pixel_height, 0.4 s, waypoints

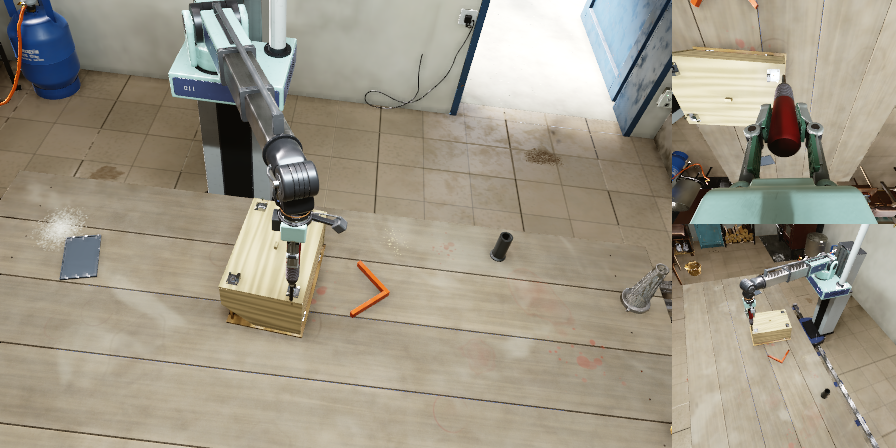R -11 1001 774, 0 100 0, -8 0 -100, 31. Base. Camera 1339, 6 75 65, 100 -8 0

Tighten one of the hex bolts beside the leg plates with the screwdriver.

R293255336500500500490 B500500500
